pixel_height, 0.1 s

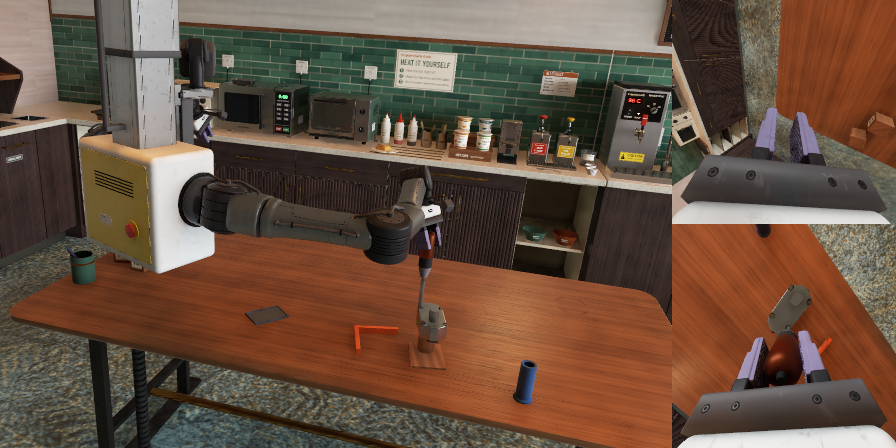R 281 536 1427, 27 92 -28, -72 -1 -70, 36. L -441 398 2019, 22 82 53, -31 57 -76, 20. Base. Camera 867, 2 33 94, 100 -6 0

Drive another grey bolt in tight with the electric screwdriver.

R428243329500500500490 L205135469500500500500 B500500500
